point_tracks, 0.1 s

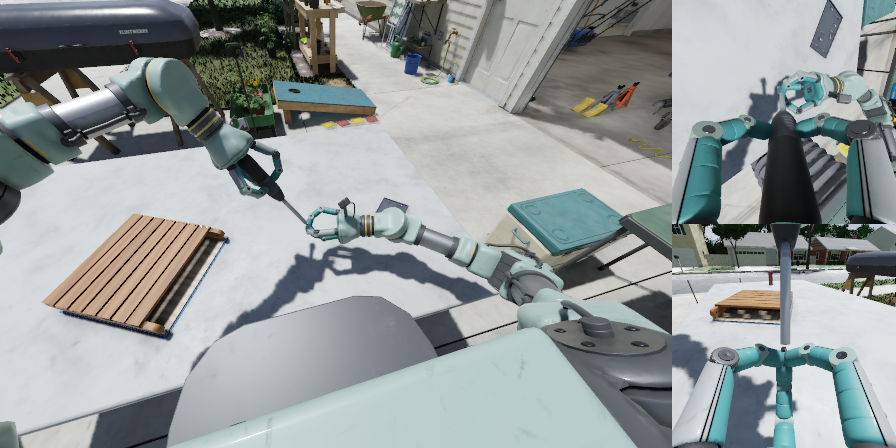R -81 9 623, -99 2 16, 14 -35 93, 0, tips 0 -7 133, 7 4 133, -6 4 132. L -155 -88 518, 52 58 63, 77 -63 -7, 28, tips 0 22 132, 17 -12 132, -20 -10 132. Base. Head -15 50. Camera 1357, 0 -63 -77
0: (348.9, 225.3, 0.604)
1: (304.9, 227.4, 0.614)
2: (306.8, 224.8, 0.632)
3: (0.000, -0.007, 0.133)
4: (0.007, 0.004, 0.133)
5: (-0.006, 0.004, 0.132)
10: (225.0, 143.3, 0.443)
11: (275.9, 178.2, 0.516)
12: (260.3, 191.4, 0.520)
13: (0.000, 0.022, 0.132)
14: (0.017, -0.012, 0.132)
15: (-0.020, -0.010, 0.132)
base: (0.000, 0.000, 0.000)
head: (-0.262, 0.881)

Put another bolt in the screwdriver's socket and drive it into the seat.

0: (349.0, 225.3, 0.603)
1: (305.0, 227.4, 0.613)
2: (306.8, 224.8, 0.632)
3: (0.000, -0.004, 0.131)
4: (0.001, 0.001, 0.129)
5: (-0.003, 0.002, 0.129)
10: (226.4, 143.3, 0.442)
11: (274.4, 180.5, 0.517)
12: (263.6, 189.6, 0.519)
13: (0.000, 0.005, 0.121)
14: (-0.005, 0.002, 0.113)
15: (0.000, 0.003, 0.117)
head: (-0.260, 0.881)
